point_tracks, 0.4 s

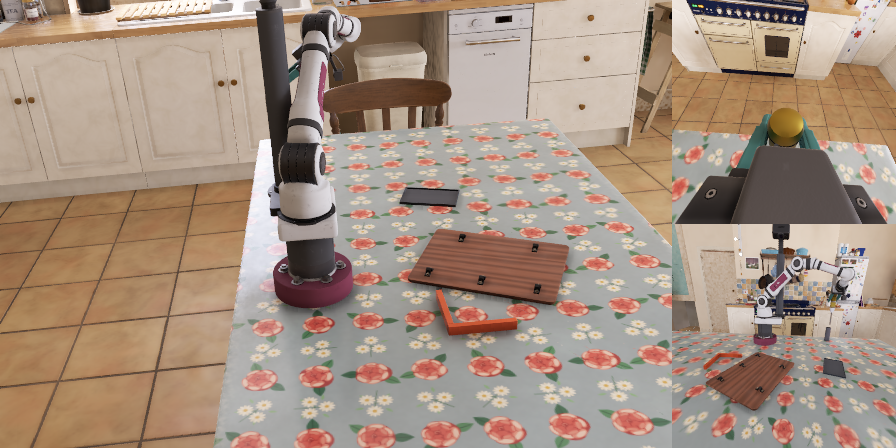R -162 -347 1819, -78 57 27, -4 -47 88, 36. Camera 819, -7 -89 -46
0: (307.7, 58.7, 1.787)
1: (271.6, 91.5, 1.794)
2: (272.6, 85.0, 1.844)

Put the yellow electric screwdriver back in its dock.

0: (297.4, 61.9, 1.793)
1: (261.4, 93.8, 1.805)
2: (262.4, 88.4, 1.846)
